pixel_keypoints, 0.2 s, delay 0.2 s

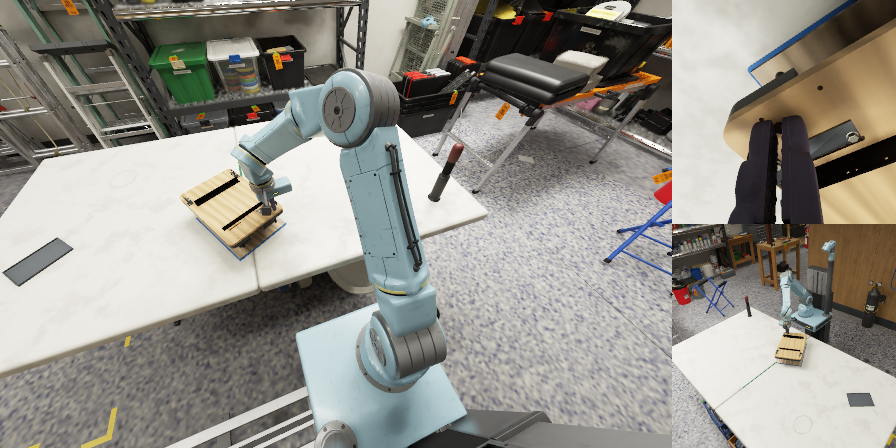R -208 -52 709, 0 62 78, -88 37 -30, 4. Base. Camera 632, 0 -62 -78

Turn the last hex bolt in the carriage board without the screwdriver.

R424430501437473497431474505 B500500500
